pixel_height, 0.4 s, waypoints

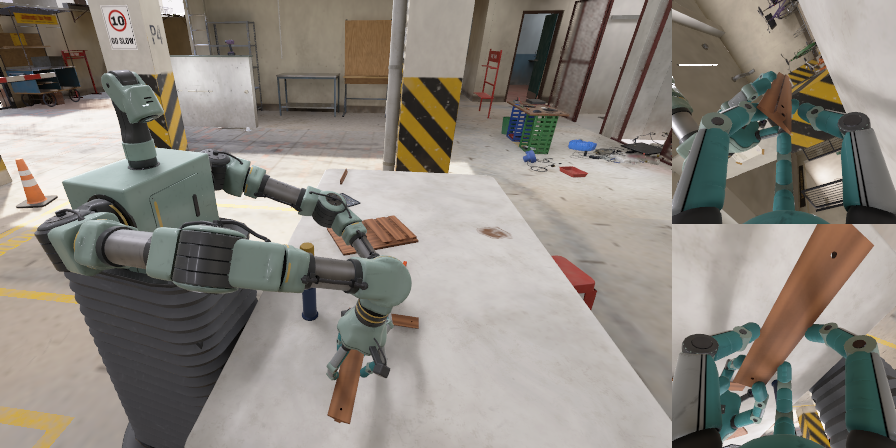R 21 585 497, -26 96 9, -94 -28 21, 53, tips 0 -37 147, 29 17 146, -28 17 146. L 60 593 564, -31 0 -95, 1 100 0, 36, tips 0 26 147, 22 -13 146, -22 -13 147. Base. Camera 702, 0 47 88, 100 0 0

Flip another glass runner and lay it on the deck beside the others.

R346363117500500500485t500508498i499495499m501495499 L370288138515501492501t500500500i499500500m500500500 B500500500
